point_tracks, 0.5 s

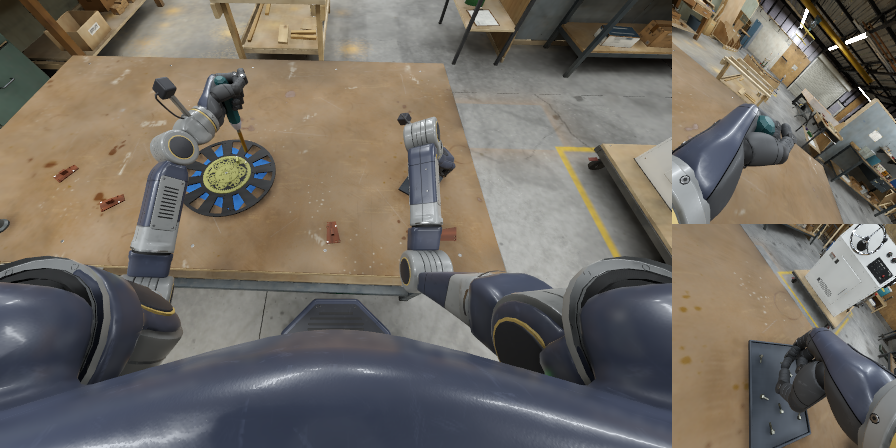R 290 -160 715, 0 44 90, 92 -36 18, 0, tips 17 41 105, 19 53 107, 6 45 62, -10 43 56, -22 42 51. L -196 -331 529, 86 -40 31, 49 82 -29, 0, tips 34 -66 101, 21 -41 66, 5 -39 66, -10 -33 62, -22 -32 59. Base. Head 0 64. Camera 1351, 0 -44 -90
0: (442.0, 144.6, 0.607)
1: (423.1, 174.0, 0.713)
2: (428.4, 171.9, 0.717)
3: (0.017, 0.041, 0.105)
4: (0.019, 0.053, 0.107)
5: (0.006, 0.045, 0.062)
6: (-0.010, 0.043, 0.056)
7: (-0.022, 0.042, 0.051)
10: (198.8, 94.4, 0.492)
11: (253.7, 85.6, 0.526)
12: (250.5, 80.2, 0.532)
13: (0.034, -0.066, 0.101)
14: (0.021, -0.041, 0.066)
15: (0.005, -0.039, 0.066)
16: (-0.010, -0.033, 0.062)
17: (-0.022, -0.032, 0.059)
base: (0.000, 0.000, 0.000)
head: (0.001, 1.111)

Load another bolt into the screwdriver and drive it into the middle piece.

0: (438.9, 140.9, 0.594)
1: (422.6, 171.9, 0.700)
2: (427.9, 169.4, 0.703)
3: (0.020, 0.053, 0.097)
4: (0.022, 0.041, 0.099)
5: (0.006, 0.045, 0.063)
6: (-0.011, 0.043, 0.056)
10: (204.0, 93.3, 0.487)
11: (259.7, 85.7, 0.519)
12: (256.7, 80.2, 0.525)
13: (0.033, -0.067, 0.100)
14: (0.021, -0.047, 0.055)
15: (0.005, -0.044, 0.055)
16: (-0.010, -0.042, 0.055)
17: (-0.022, -0.041, 0.051)
head: (-0.001, 1.110)
